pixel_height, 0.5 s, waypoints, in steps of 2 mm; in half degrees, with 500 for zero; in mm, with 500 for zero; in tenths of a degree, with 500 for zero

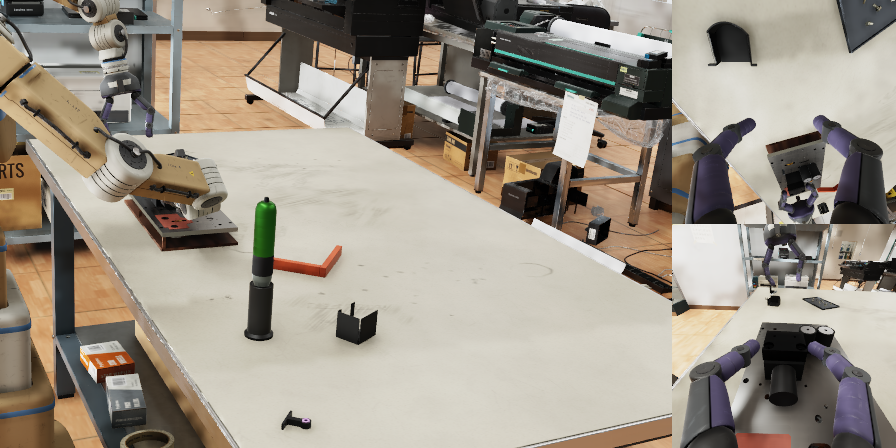R -312 618 1943, -41 19 89, 91 0 42, 57, tips 0 -37 146, 0 36 147. L -440 586 2216, 26 96 -14, 93 -20 31, 68, tips 0 43 146, 0 -42 147. Base. Camera 1457, 3 33 94, 100 -8 0

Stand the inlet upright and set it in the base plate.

R168178431500500500500t500500500i500500499 L130134436500500500501t500500500i500500500
